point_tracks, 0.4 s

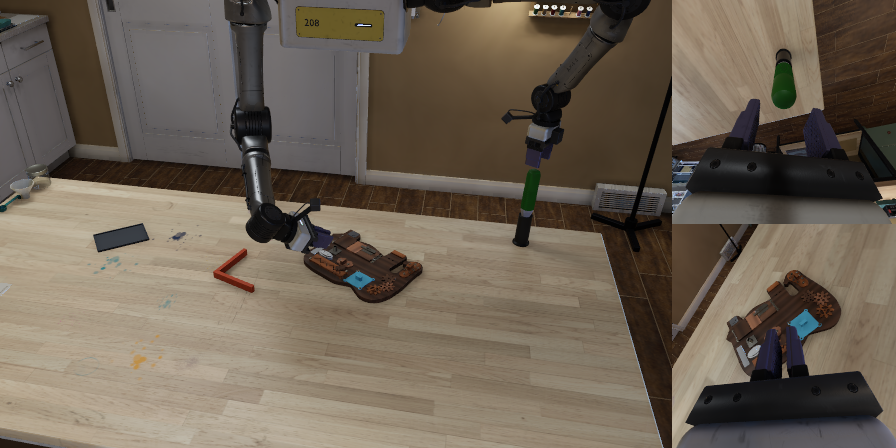R -29 37 1558, 80 23 55, 31 63 -71, 10. L 546 -179 1666, -1 84 55, 64 -42 65, 56. Base. Camera 1780, 0 -85 -53
0: (283.2, 227.1, 1.491)
1: (321.6, 234.0, 1.569)
2: (325.2, 241.6, 1.547)
10: (545.9, 115.1, 1.601)
11: (542.9, 151.8, 1.691)
12: (531.0, 161.5, 1.642)
base: (0.000, 0.000, 0.000)

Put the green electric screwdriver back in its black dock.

done
